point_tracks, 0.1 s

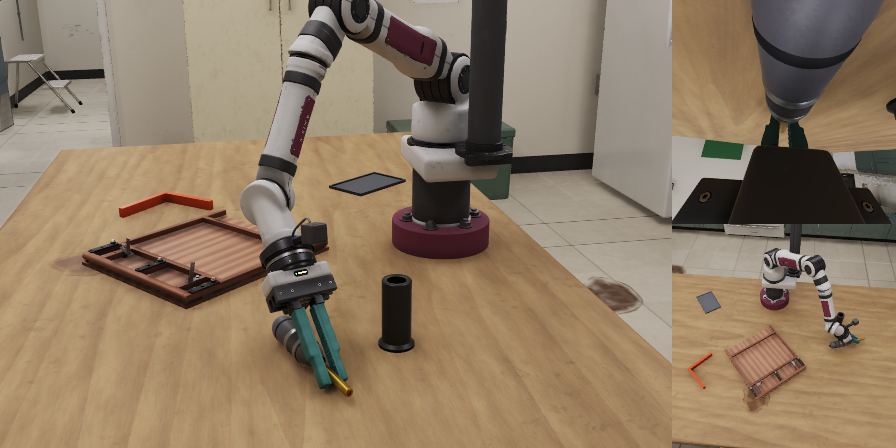R -6 180 946, 34 87 -36, 88 -17 44, 10. Camera 1254, -2 -95 -33
0: (297.4, 284.0, 0.989)
1: (318.6, 377.4, 0.939)
2: (341.2, 371.0, 0.952)

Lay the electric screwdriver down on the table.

0: (297.3, 283.6, 0.990)
1: (318.7, 376.9, 0.940)
2: (340.8, 370.7, 0.953)
